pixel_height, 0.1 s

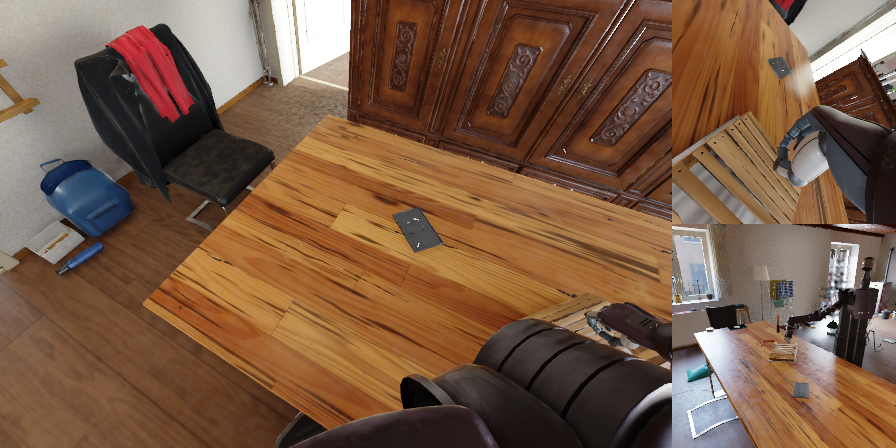R 517 594 178, 19 98 10, -45 0 89, 0, tips 15 34 90, 16 45 91, 5 37 57, -8 35 50, -18 34 45. Base. Head -24 53. Camera 735, 0 80 60, 100 0 0

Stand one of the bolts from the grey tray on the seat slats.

R596332139t500502499i500499499m500500499r500500499l500500500 B500500500
